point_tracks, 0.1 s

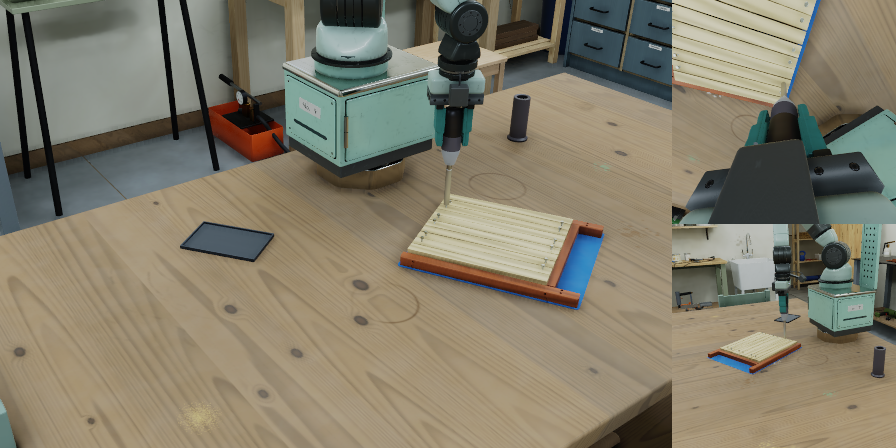R 213 -160 1477, 0 86 51, -100 1 -2, 36. Camera 778, 0 -87 -50
0: (455.6, 74.2, 1.416)
1: (465.8, 136.3, 1.478)
2: (435.4, 136.6, 1.477)

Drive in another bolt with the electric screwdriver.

0: (455.2, 75.0, 1.417)
1: (462.7, 137.0, 1.478)
2: (437.7, 137.2, 1.477)
